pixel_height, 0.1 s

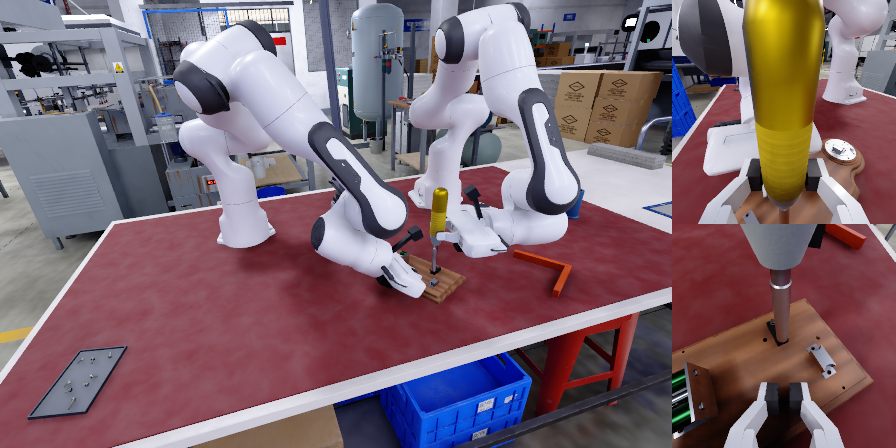R 164 488 694, 79 57 23, 28 0 -96, 8. L 221 381 711, -100 -1 -1, -1 0 100, 34. Camera 519, -2 44 90, 100 6 0

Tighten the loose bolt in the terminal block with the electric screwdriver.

R412273030500500500501 L438230136500500500466
